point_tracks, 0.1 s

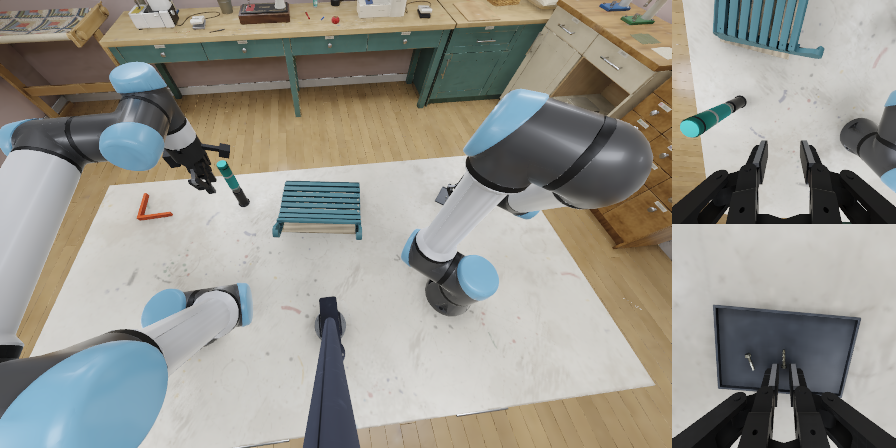R 511 -98 999, 2 45 89, 88 42 -24, 12. L -359 -120 666, 0 50 87, 21 85 -49, 36. Camera 847, 0 -50 -87
0: (468.8, 182.8, 0.892)
1: (451.4, 198.5, 1.003)
2: (458.9, 201.4, 0.995)
10: (185.0, 147.8, 0.562)
11: (207.8, 188.4, 0.652)
12: (209.0, 173.2, 0.679)

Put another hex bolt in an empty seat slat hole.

0: (468.9, 182.9, 0.892)
1: (452.9, 199.1, 1.001)
2: (457.6, 201.0, 0.997)
